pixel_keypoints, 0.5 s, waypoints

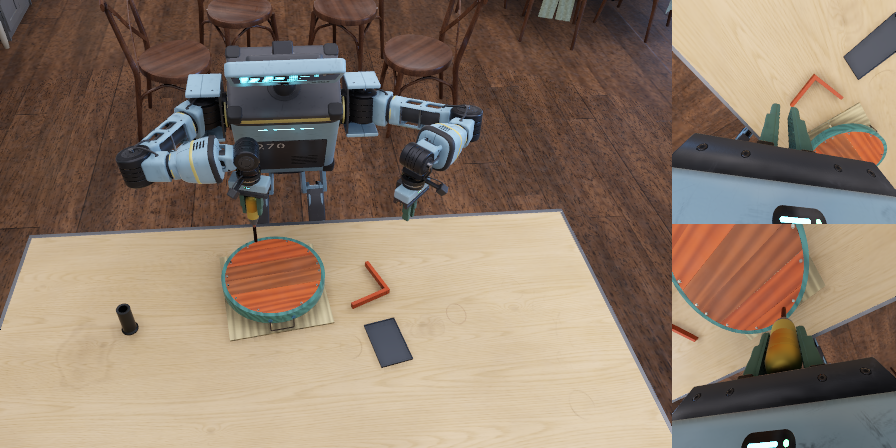R -246 -43 1798, -2 70 71, -98 -15 13, 35. L 210 -28 1769, -2 70 71, -64 54 -55, 13. Base. Camera 1495, 3 -70 -71

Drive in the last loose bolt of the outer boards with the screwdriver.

R404437503414484503401481502 L575438500568489500574480500
